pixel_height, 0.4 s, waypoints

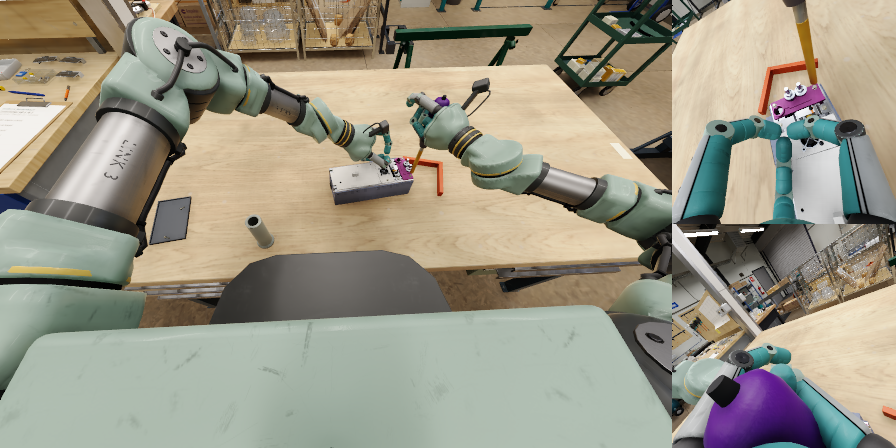R 171 318 502, -54 1 84, 39 89 24, 9, tips 0 0 138, -14 -8 56, 18 -12 85. L 146 468 485, 79 59 15, 24 -7 -97, 8, tips 0 12 132, 10 -6 133, -10 -6 132. Base. Camera 571, 0 87 49, 100 0 0

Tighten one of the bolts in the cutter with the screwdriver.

R406082277499500499491t500501499i525520463m459514437 L386155103500500500501t500500500i500500500m500500500 B500500500
